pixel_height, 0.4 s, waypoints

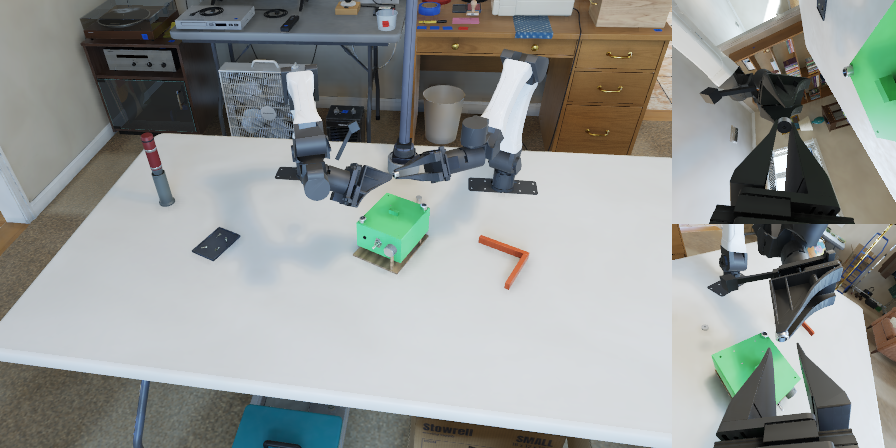R 78 751 1081, 90 43 4, 29 -53 -80, 32. L 114 753 1091, -94 0 -34, 18 84 -51, 17. Camera 979, -3 64 77, 100 5 0

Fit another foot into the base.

L398173226500500500499
